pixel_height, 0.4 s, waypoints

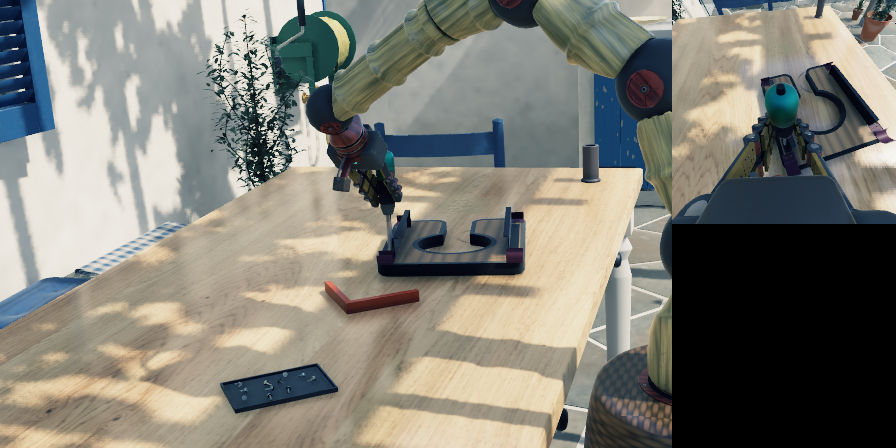R 59 442 1818, 31 69 65, 90 0 -44, 30. Base. Camera 591, -2 26 96, 100 8 0

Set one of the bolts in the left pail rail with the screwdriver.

R384193148499500500470 B500501500
